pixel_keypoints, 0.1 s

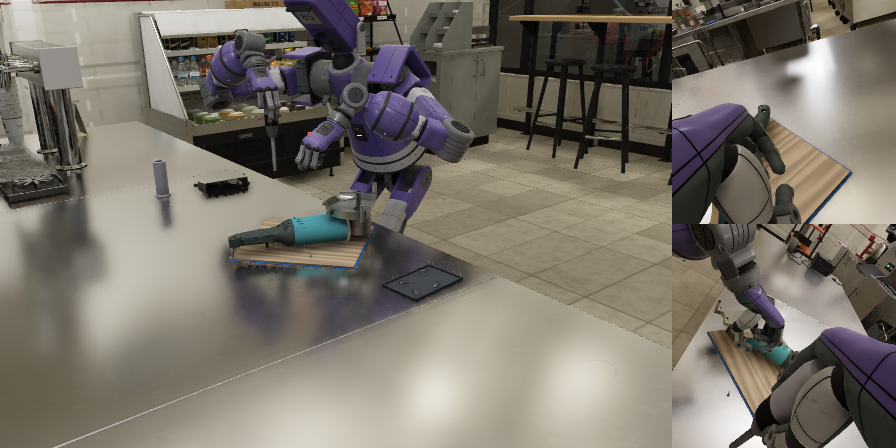R -179 -296 1718, 7 95 29, 34 25 -91, 29, tips 15 23 125, 24 67 126, 6 67 125, -10 43 55. L -73 -141 1631, -23 86 46, 59 -25 77, 4, tips 17 -33 106, 18 -61 108, 6 -43 74, -10 -40 66. Base. Camera 572, -2 -94 -34

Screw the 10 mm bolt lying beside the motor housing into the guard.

R430272500434338496436340504t503530490i498484495m500486494r500500500 L480384514473441516467446513t500500500i499499500m500500500r500500500
